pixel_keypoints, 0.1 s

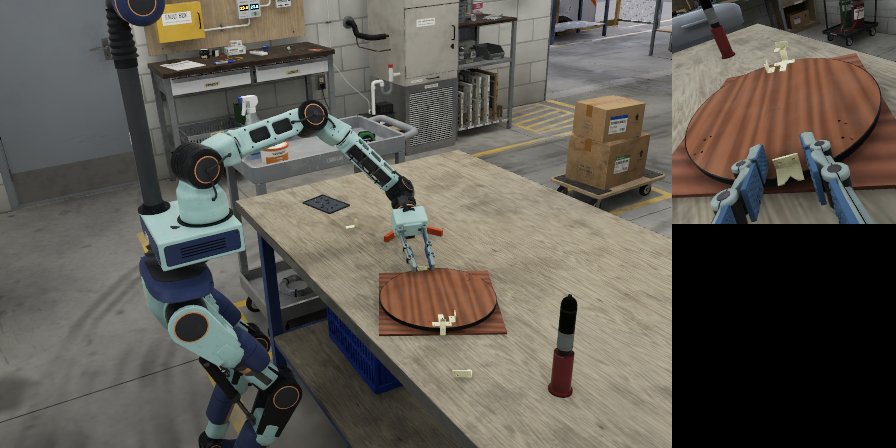R 236 105 1752, 16 74 -65, -99 12 -10, 37. Base. Camera 1635, -6 -91 -41

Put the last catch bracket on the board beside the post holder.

R573499501593546501573550501
